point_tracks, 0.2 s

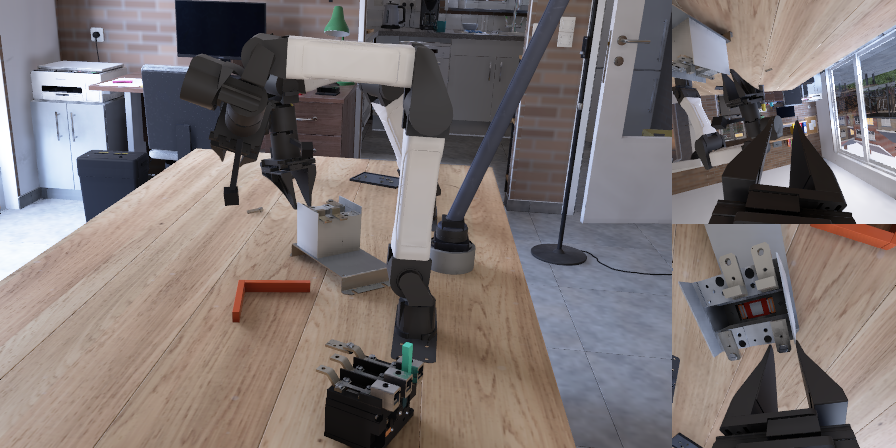R -70 -44 1408, 11 97 21, -86 20 -47, 29. L -176 -109 1174, -20 16 97, -95 -29 -15, 27. Camera 1302, 3 -94 -33
0: (293.7, 142.7, 1.383)
1: (311.4, 199.3, 1.419)
2: (289.9, 203.7, 1.396)
10: (235.4, 138.8, 1.058)
11: (217.7, 154.3, 1.171)
12: (244.8, 162.7, 1.178)

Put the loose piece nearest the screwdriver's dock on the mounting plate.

0: (293.7, 142.4, 1.383)
1: (311.4, 199.1, 1.419)
2: (289.9, 203.4, 1.396)
10: (235.4, 138.9, 1.058)
11: (217.7, 154.3, 1.171)
12: (244.8, 162.8, 1.178)
